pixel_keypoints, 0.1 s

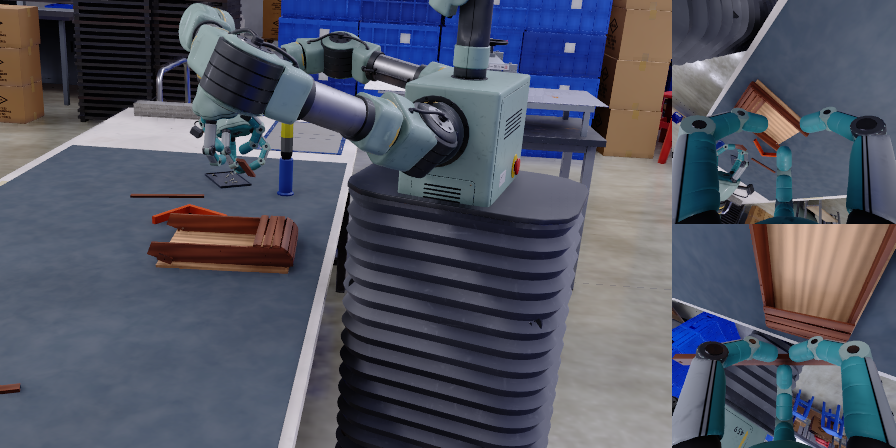R -202 -117 1720, 23 97 -11, 51 -2 86, 17, tips 0 -16 131, 14 7 131, -16 10 133. L -197 -125 1408, 8 83 56, -32 55 -77, 40, tips 0 28 132, 24 -14 133, -24 -14 133. Base. Camera 652, 5 -94 -33

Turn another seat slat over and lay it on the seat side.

R390378491408453516414448508t500501500i499501499m504498498 L391324497387429480399416482t500500500i500500500m500500500 B500500500
